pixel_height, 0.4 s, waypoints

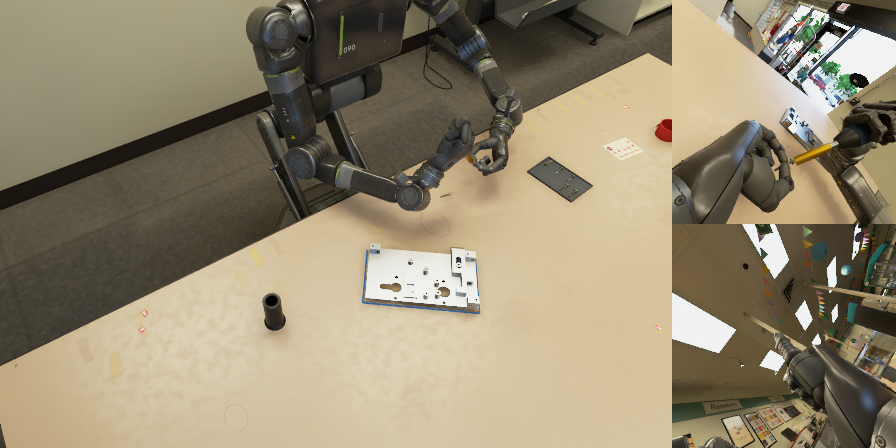R 277 791 999, 7 -55 83, 81 -46 -36, 0, tips 67 94 79, 21 42 80, 5 36 75, -11 32 71, -28 41 75. L 352 970 1007, -88 18 -43, -45 -13 88, 0, tips 18 -38 106, 20 -51 108, 6 -44 69, -10 -41 62, -21 -40 56. Base. Camera 1057, 0 77 64, 100 0 0

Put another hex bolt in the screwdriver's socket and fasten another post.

R454111266500500500500t497501501i501500496m500501494r500501496l500501498 L470165087t500499500i500502499m500500500r500500500l500500499 B500500500
